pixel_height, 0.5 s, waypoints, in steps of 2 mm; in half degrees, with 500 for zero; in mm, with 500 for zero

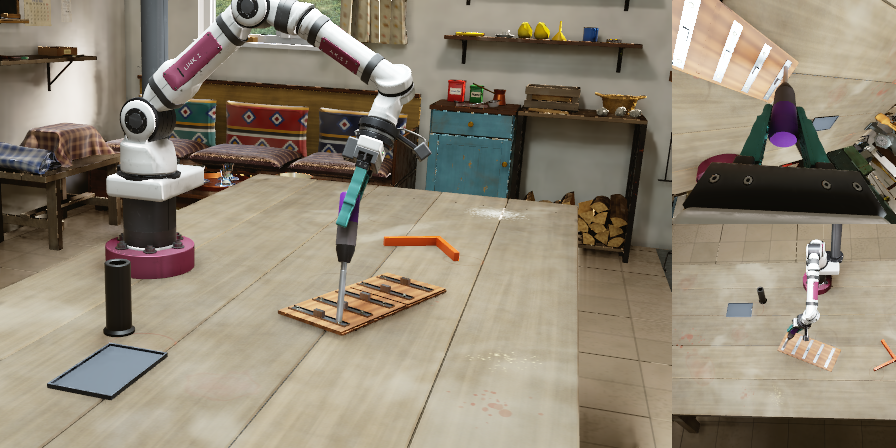R 28 317 1265, -31 89 -32, -13 -38 -92, 34. Camera 1242, 1 25 97, 100 -4 0

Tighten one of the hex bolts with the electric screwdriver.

R344221461494500500490
